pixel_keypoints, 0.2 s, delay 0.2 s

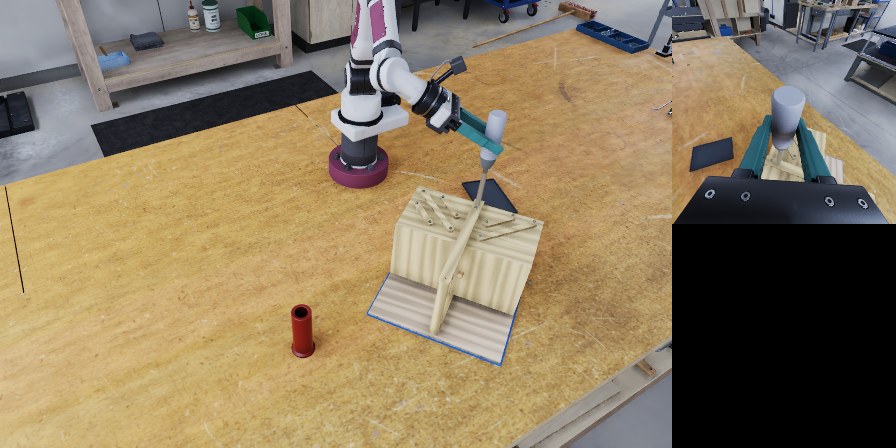R 305 -157 986, 86 47 21, -18 66 -73, 33. Camera 880, 1 -74 -67

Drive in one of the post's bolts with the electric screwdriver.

R607330502657375490657383514
